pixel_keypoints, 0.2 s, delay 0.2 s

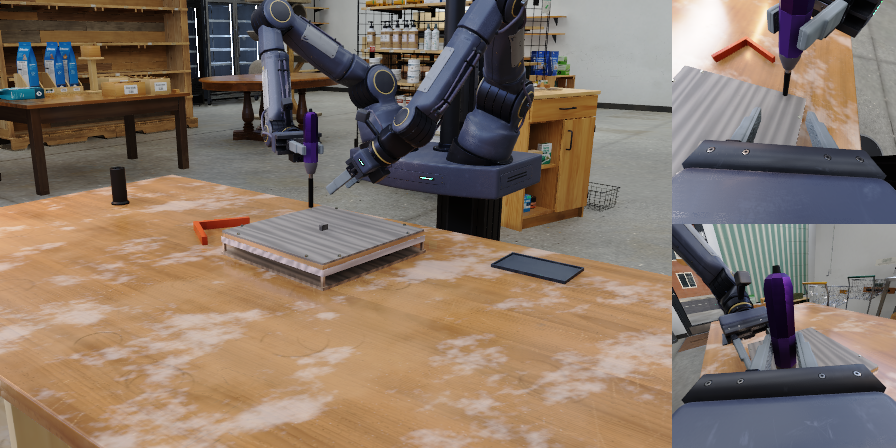R -56 -168 1472, 39 27 -88, -92 11 -38, 31. L 11 -87 1453, -66 50 56, 52 -23 82, 64. Base. Camera 431, 0 -96 -27

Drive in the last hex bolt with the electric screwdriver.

R457376500479388496470390504 L542395500 B500500500
